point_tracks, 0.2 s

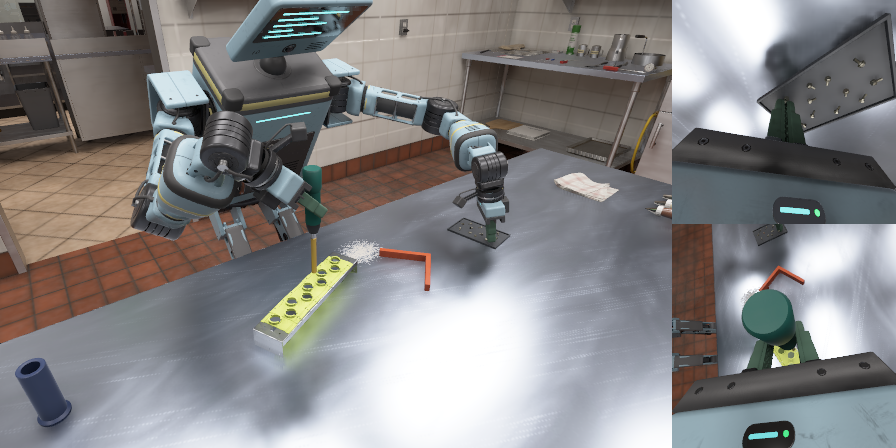R -41 -32 739, 58 42 70, 58 40 -71, 29. L 430 35 1117, 20 86 47, 8 -49 87, 2. Base. Camera 601, 0 -87 -49
0: (267.6, 172.6, 0.655)
1: (305.8, 200.7, 0.757)
2: (320.2, 210.6, 0.722)
10: (489.0, 197.3, 1.060)
11: (489.0, 233.7, 1.126)
12: (491.0, 237.7, 1.107)
base: (0.000, 0.000, 0.000)

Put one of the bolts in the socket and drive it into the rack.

0: (264.7, 171.1, 0.669)
1: (306.7, 201.5, 0.761)
2: (312.4, 205.4, 0.746)
10: (489.3, 191.4, 1.052)
11: (489.5, 228.6, 1.117)
12: (491.3, 232.3, 1.099)
